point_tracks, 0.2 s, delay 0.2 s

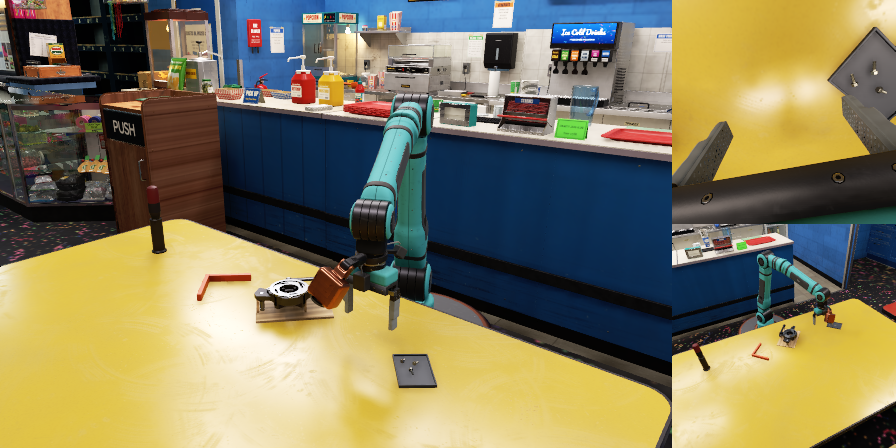R 76 203 1188, 0 94 33, 77 21 -60, 110. Base. Camera 1424, 0 -95 -33
0: (370.2, 264.6, 1.148)
1: (346.3, 305.3, 1.227)
2: (393.6, 323.5, 1.148)
base: (0.000, 0.000, 0.000)

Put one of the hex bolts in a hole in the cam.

0: (397.5, 275.9, 1.105)
1: (365.4, 328.0, 1.141)
2: (425.6, 326.3, 1.147)
